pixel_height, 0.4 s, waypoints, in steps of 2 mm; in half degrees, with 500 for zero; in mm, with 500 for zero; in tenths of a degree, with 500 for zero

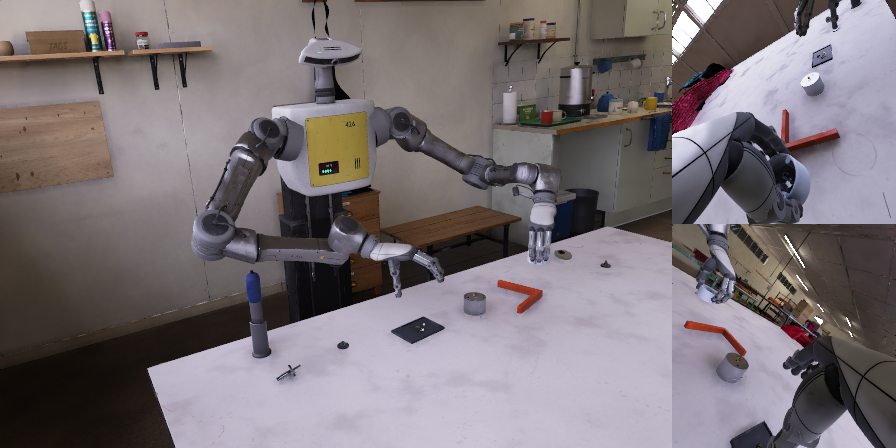R 178 558 1243, 42 89 -14, 85 -45 -27, 104, tips 9 -10 133, 25 112 135, 6 113 135, -11 113 131. L 558 575 1449, 1 100 0, 38 0 93, 55, tips 13 -15 134, 25 -84 135, 6 -88 135, -11 -83 132. Base. Camera 1427, -2 29 96, 100 7 0

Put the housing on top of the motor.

R416283434500497498500t500500500i500500500m500500500r500500500 L523257428500567500485t499478496i499511499m500508499r501503499 B500500500
